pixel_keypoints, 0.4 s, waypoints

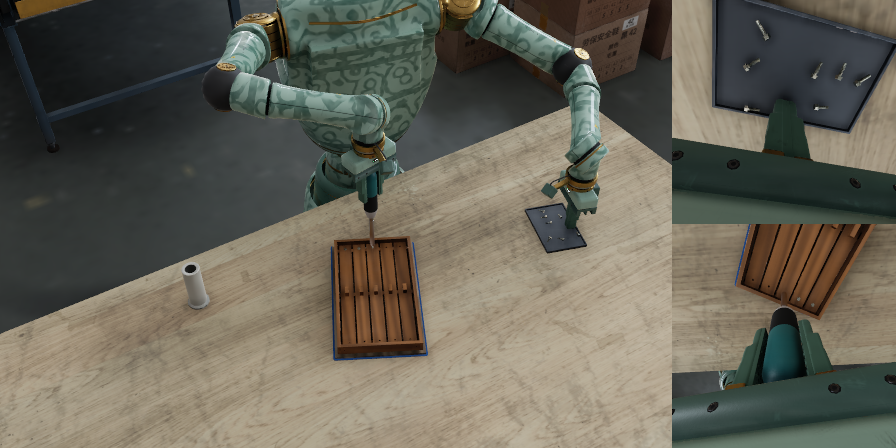R 74 -68 1769, 6 72 69, -80 46 -40, 31. L 550 -4 1921, 3 72 69, -19 -68 71, 0. Base. Camera 1374, -5 -72 -69

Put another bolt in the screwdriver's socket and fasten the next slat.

R531387500537448496530454503 L741440501729491502734504499 B500500500
